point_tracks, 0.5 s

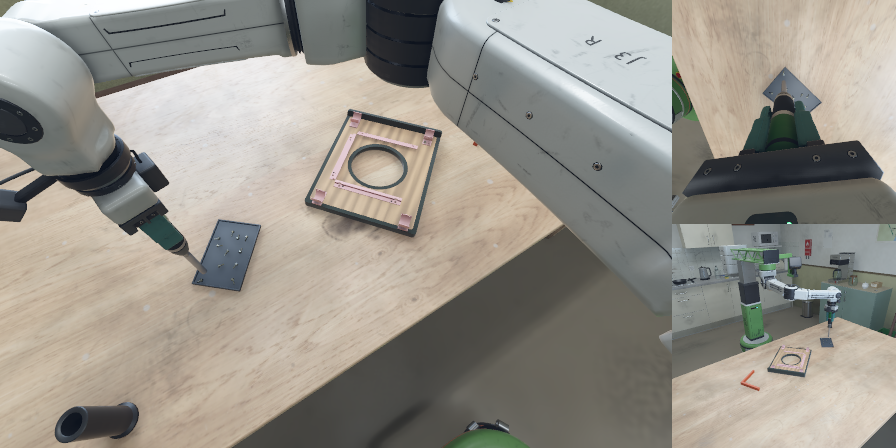R -250 8 430, 1 51 86, -70 -61 37, 31. Base. Head -31 59. Camera 560, 0 -51 -86
0: (106.5, 174.3, 0.327)
1: (170.4, 239.9, 0.421)
2: (153.5, 218.0, 0.440)
base: (0.000, 0.000, 0.000)
head: (-0.546, 1.033)

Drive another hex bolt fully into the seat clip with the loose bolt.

0: (107.5, 171.4, 0.332)
1: (167.3, 228.4, 0.433)
2: (156.4, 223.4, 0.437)
